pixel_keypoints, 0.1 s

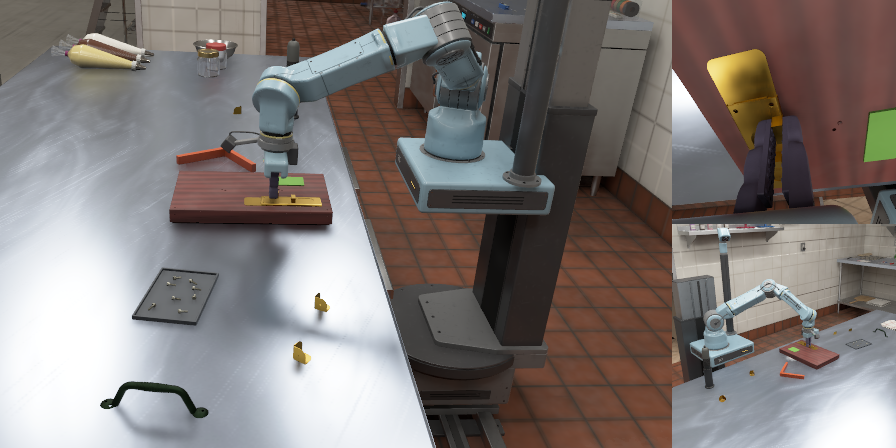R -124 -68 1377, -9 90 42, -11 -43 90, 7. Base. Camera 586, 7 -90 -43

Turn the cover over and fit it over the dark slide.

R440361500437453495437442505 B500500500
